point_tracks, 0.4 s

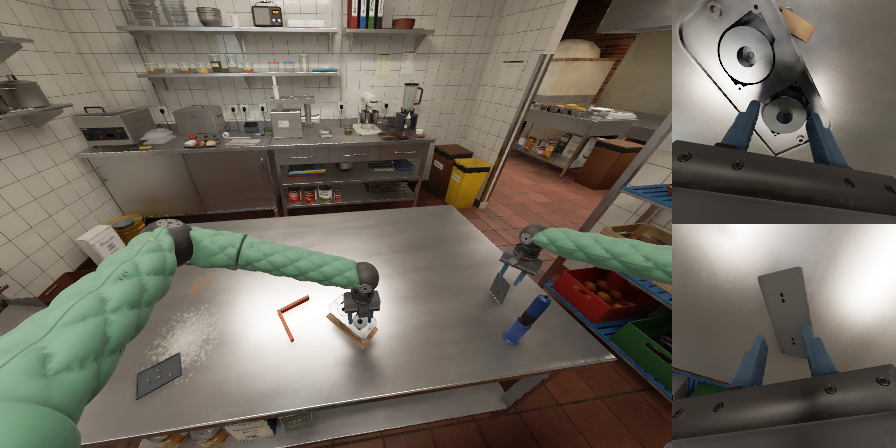R 675 213 876, 1 82 58, -70 -41 59, 40. L 81 324 762, 0 82 57, 100 -5 6, 54. Camera 1530, 0 -81 -58
0: (522.4, 255.0, 0.806)
1: (516.8, 281.8, 0.858)
2: (499.0, 273.3, 0.893)
10: (360.9, 295.8, 0.694)
11: (369.6, 317.4, 0.764)
12: (347.9, 319.0, 0.760)

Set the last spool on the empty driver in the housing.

10: (361.3, 293.5, 0.683)
11: (369.9, 315.2, 0.756)
12: (348.0, 316.8, 0.751)
